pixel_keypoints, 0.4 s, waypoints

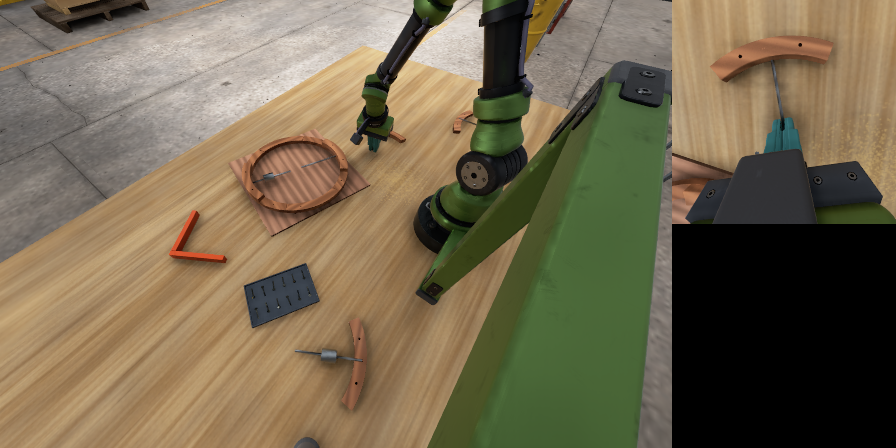R 124 -253 781, 13 32 94, 88 39 -25, 4. Camera 534, 0 -55 -83

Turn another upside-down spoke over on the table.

R538344507531382507542387503
